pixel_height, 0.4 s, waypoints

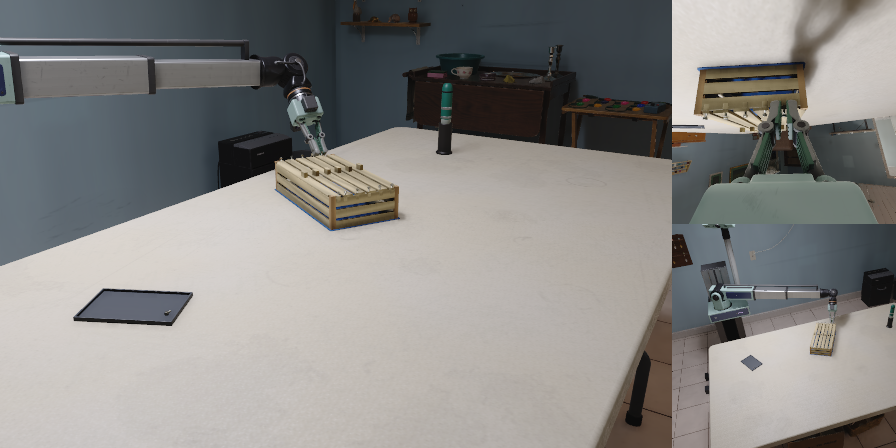R -44 368 1515, 32 77 -56, 89 -3 46, 6. Base. Camera 449, 0 35 94, 100 1 0

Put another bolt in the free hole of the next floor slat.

R318149081500500500515 B500500500
